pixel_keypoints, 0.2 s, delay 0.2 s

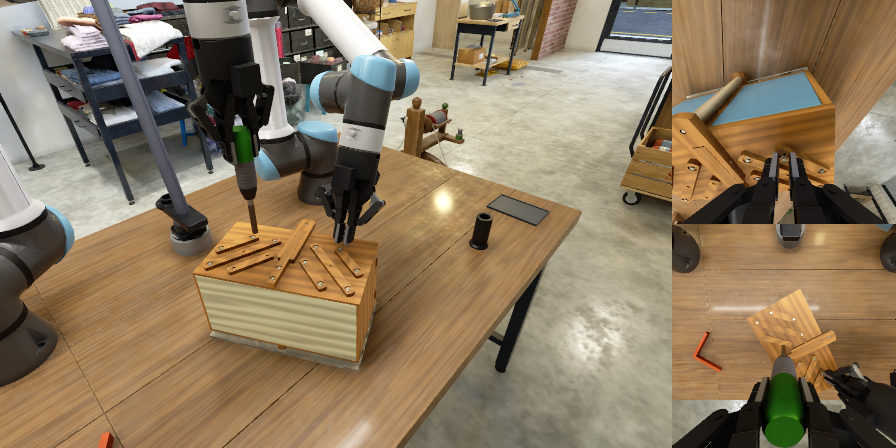R -144 -120 573, 3 83 56, 70 -42 58, 31. L 16 12 700, -17 95 25, 87 26 -41, 10. Camera 619, -3 -82 -57

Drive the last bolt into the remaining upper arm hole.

R451257512448388517468376506 L529386476522487486503479483
